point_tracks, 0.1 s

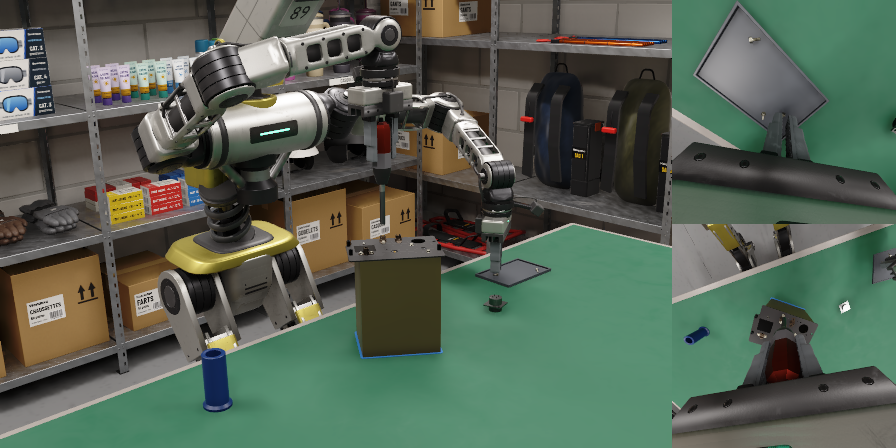R 82 -127 1440, 4 95 30, 80 -20 56, 33. L 356 93 1785, 4 95 30, -35 29 -89, 7. Base. Camera 1420, -4 -95 -30
0: (379.2, 84.8, 1.405)
1: (369.0, 154.3, 1.425)
2: (391.7, 149.8, 1.455)
10: (496.0, 213.2, 1.749)
11: (493.8, 266.9, 1.773)
12: (495.9, 262.8, 1.797)
base: (0.000, 0.000, 0.000)

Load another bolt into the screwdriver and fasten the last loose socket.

0: (379.1, 84.2, 1.404)
1: (371.1, 153.3, 1.428)
2: (389.5, 149.7, 1.452)
10: (493.2, 212.3, 1.751)
11: (491.4, 266.2, 1.774)
12: (492.6, 261.8, 1.800)
